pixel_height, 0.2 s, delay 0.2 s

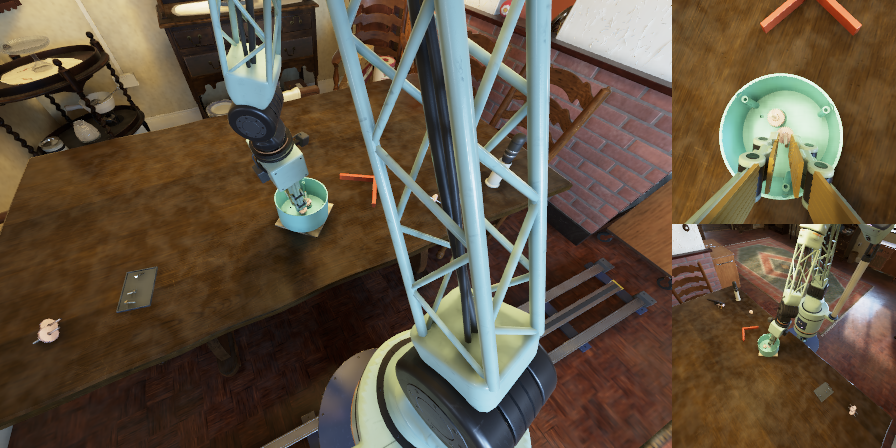R -114 585 539, 9 97 23, 58 14 -80, 16. Base. Camera 670, 0 79 61, 100 0 0

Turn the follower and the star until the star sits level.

R296200084504548511499 B500500500
